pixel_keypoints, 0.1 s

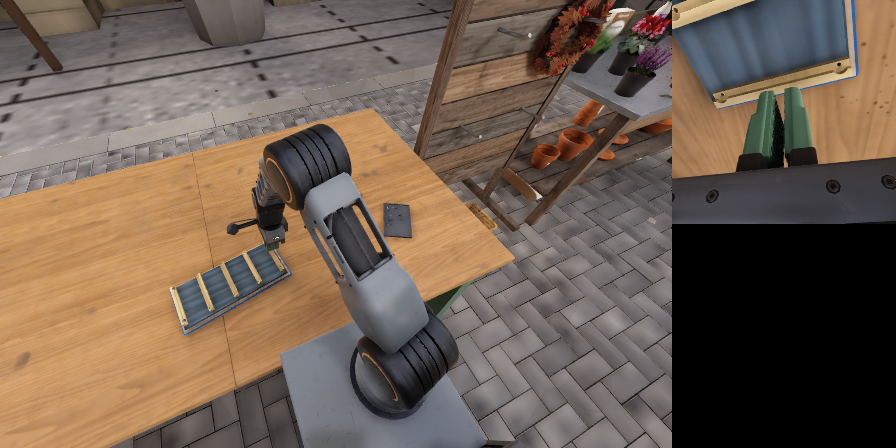R -196 62 837, -13 67 73, -47 -69 55, 6. Base. Camera 773, 0 -61 -79

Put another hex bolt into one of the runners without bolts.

R409499477418540489417533484
